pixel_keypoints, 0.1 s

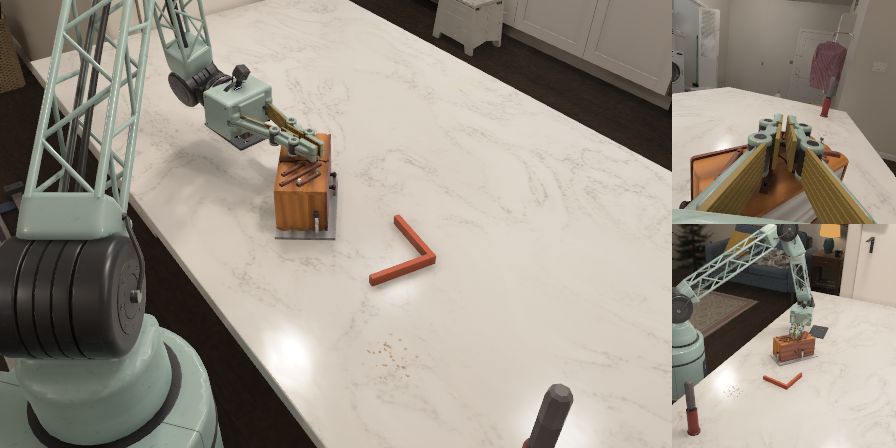R -48 -142 1220, 74 48 -47, -67 46 -59, 6. Base. Camera 822, 0 -76 -65

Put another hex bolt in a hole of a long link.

R430349501478384500470391503 B500500500
